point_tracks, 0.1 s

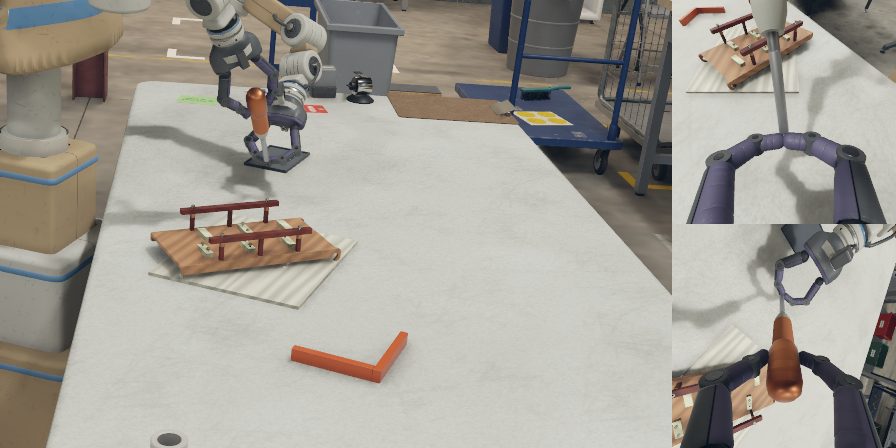R -141 -211 1955, 27 70 66, 84 -50 19, 29, tips 0 -23 145, 0 22 145. L -133 -115 2118, -26 85 -46, -96 -18 21, 0, tips 0 7 129, 0 -6 130. Base. Camera 739, 9 -93 -36
0: (233.0, 49.5, 1.876)
1: (243.8, 110.7, 1.950)
2: (267.4, 97.3, 1.959)
3: (0.000, -0.023, 0.145)
4: (0.000, 0.022, 0.145)
10: (283.6, 112.8, 2.173)
11: (260.9, 162.1, 2.120)
12: (270.7, 163.8, 2.116)
13: (0.000, 0.007, 0.129)
14: (0.000, -0.006, 0.130)
base: (0.000, 0.000, 0.000)

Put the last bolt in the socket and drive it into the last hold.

0: (233.1, 49.1, 1.875)
1: (247.5, 108.2, 1.951)
2: (263.9, 98.9, 1.957)
3: (0.000, -0.001, 0.136)
4: (0.000, -0.010, 0.130)
10: (283.7, 113.0, 2.173)
11: (261.0, 162.3, 2.120)
12: (270.8, 164.1, 2.116)
14: (0.000, -0.007, 0.130)
